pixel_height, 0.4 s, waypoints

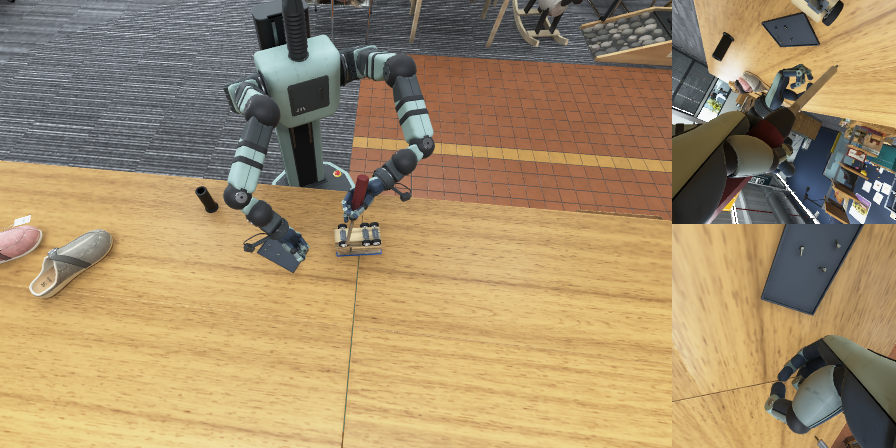R -103 863 361, 61 40 -68, 10 81 57, 0, tips 15 31 90, 15 48 92, 6 36 62, -9 34 55. L 41 711 417, -29 -1 -96, 88 -38 -26, 0, tips 15 -53 98, 18 -66 106, 4 -35 102, -10 -49 102. Base. Camera 983, -1 87 49, 100 1 0

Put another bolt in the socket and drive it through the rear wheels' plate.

R297252090519484548500t500499500i500501500m500500500r500500500 L379221243541486486500t502473478i500508500m501509495r500499500 B500500500
